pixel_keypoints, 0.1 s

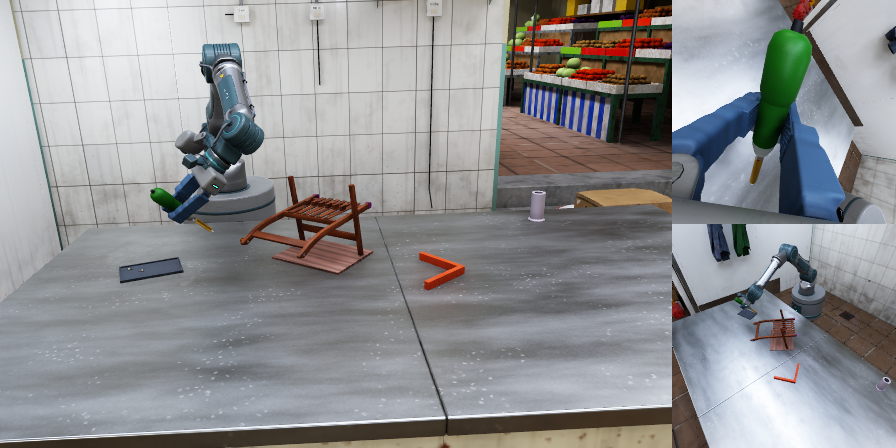R -389 -34 1273, -71 70 13, -49 -61 63, 25. Base. Camera 534, -3 -95 -32

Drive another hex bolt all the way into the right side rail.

R392407504356460502353453490 B500500500
